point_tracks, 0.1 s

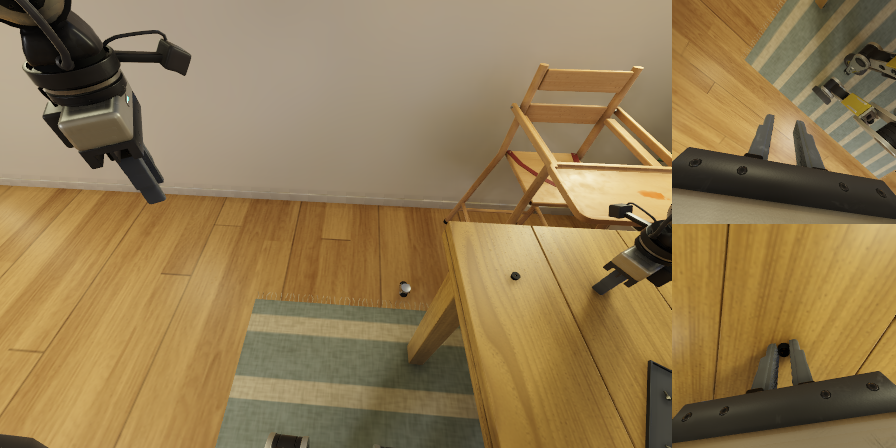R 540 123 580, 0 64 76, 90 -33 28, 16. L -236 -51 372, 0 64 77, 42 70 -58, 27. Base. Head 5 50. Camera 534, 0 -64 -77
0: (655.1, 249.8, 0.488)
1: (598.8, 287.8, 0.575)
2: (610.3, 280.8, 0.585)
10: (91.0, 90.8, 0.280)
11: (152.5, 195.1, 0.358)
12: (150.6, 172.5, 0.386)
base: (0.000, 0.000, 0.000)
head: (0.096, 0.872)

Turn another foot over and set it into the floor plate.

0: (661.5, 245.9, 0.479)
1: (605.9, 283.5, 0.568)
2: (612.6, 279.4, 0.574)
10: (91.4, 90.7, 0.280)
11: (152.7, 195.0, 0.358)
12: (150.8, 172.5, 0.386)
